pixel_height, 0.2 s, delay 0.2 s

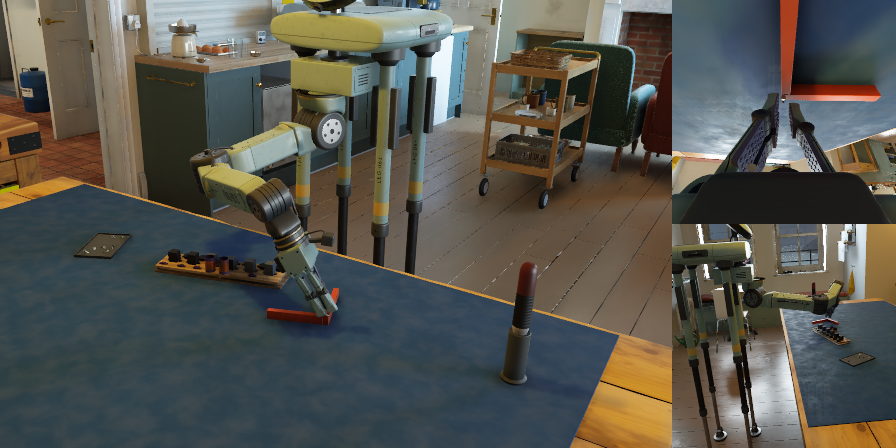R -6 657 1204, 47 88 -7, 16 0 99, 13. Base. Camera 707, 1 37 93, 100 -2 0

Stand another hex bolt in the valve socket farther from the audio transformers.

R319305042491501444500
